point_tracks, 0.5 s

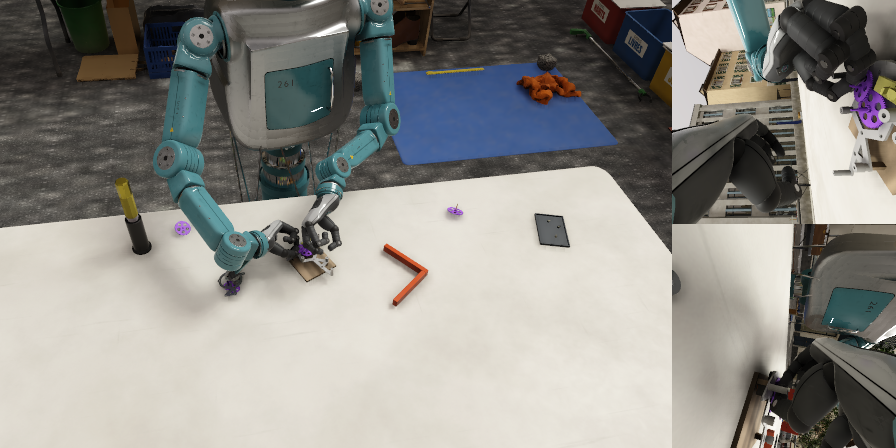R -89 58 1440, 78 38 50, -1 -79 61, 0, tips 18 39 106, 19 52 108, 7 44 67. L -18 70 1334, 36 92 -12, 70 -19 69, 9, tips 18 -30 106, 18 -65 108, 6 -43 74. Base. Camera 1876, 4 -69 -72
0: (259.5, 228.2, 1.380)
1: (299.6, 249.2, 1.434)
2: (299.8, 242.7, 1.446)
3: (0.018, 0.039, 0.106)
4: (0.019, 0.052, 0.108)
5: (0.007, 0.044, 0.067)
10: (308.8, 205.6, 1.348)
11: (331.6, 251.5, 1.344)
12: (322.8, 254.3, 1.324)
13: (0.018, -0.030, 0.106)
14: (0.018, -0.065, 0.108)
15: (0.006, -0.043, 0.074)
base: (0.000, 0.000, 0.000)

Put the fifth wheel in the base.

0: (260.0, 229.0, 1.380)
1: (300.1, 249.9, 1.434)
2: (300.3, 243.4, 1.446)
3: (0.018, 0.041, 0.105)
4: (0.020, 0.048, 0.105)
5: (0.007, 0.045, 0.067)
10: (308.8, 205.6, 1.348)
11: (331.5, 251.6, 1.344)
12: (322.8, 254.3, 1.324)
14: (0.018, -0.064, 0.107)
